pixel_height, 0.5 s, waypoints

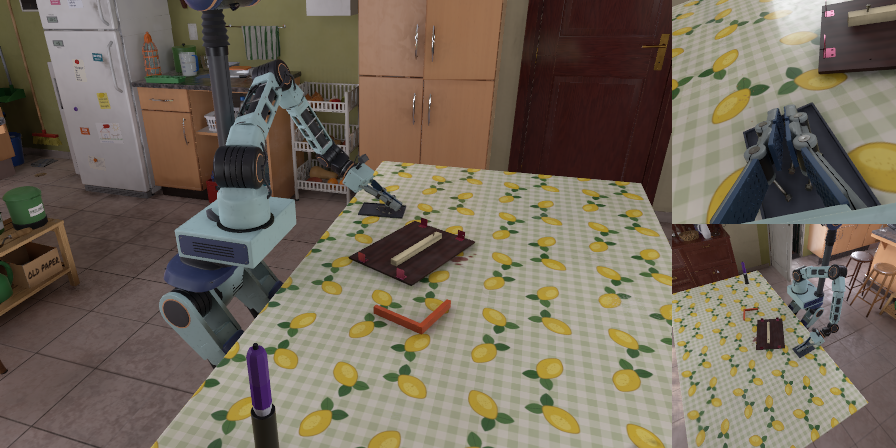R 178 695 1585, 77 50 -39, -45 0 -89, 5. Base. Camera 726, -1 43 90, 100 3 0

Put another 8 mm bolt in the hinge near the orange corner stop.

R397199076489488530495 B500500500
